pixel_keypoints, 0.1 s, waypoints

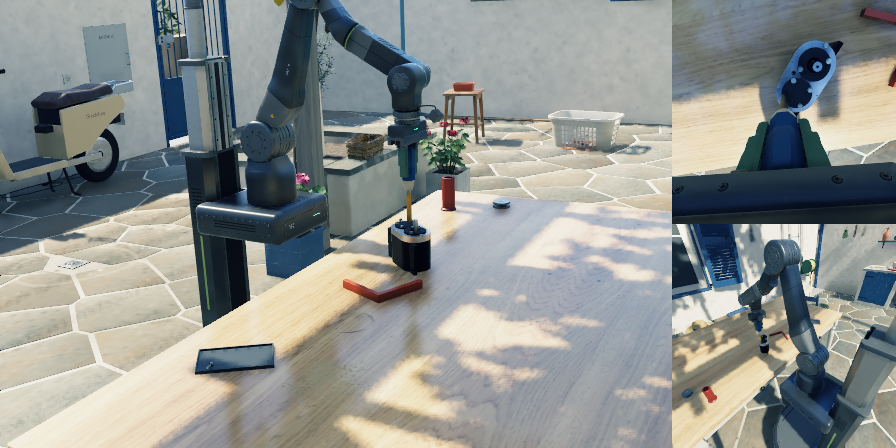R 180 -133 1963, 5 95 29, -60 26 -75, 30. Base. Camera 1441, -5 -96 -29

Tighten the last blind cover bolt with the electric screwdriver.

R570341498575410496567415500 B500500500
